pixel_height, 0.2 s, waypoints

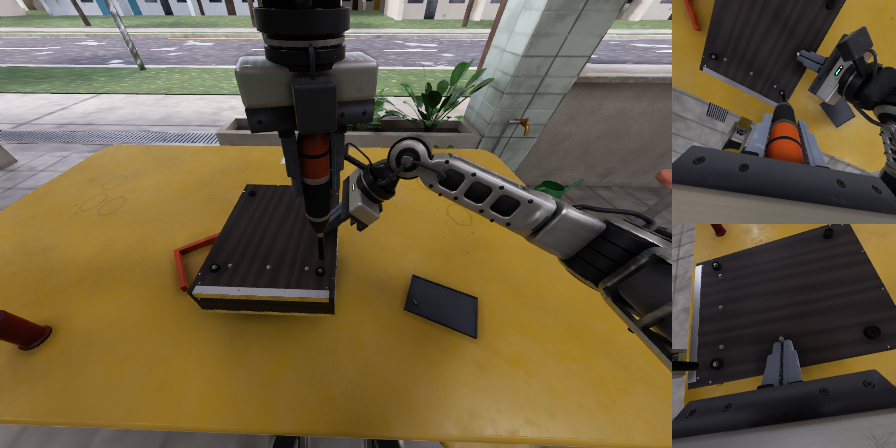R -19 331 327, -65 76 3, 5 0 100, 2. L -24 155 227, 0 100 1, 97 0 22, 34. Base. Head 0 45. Camera 488, 0 71 71, 100 0 0

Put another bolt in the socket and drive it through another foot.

R332219172500500504498 L315180333500500500490 B500500500 E501500
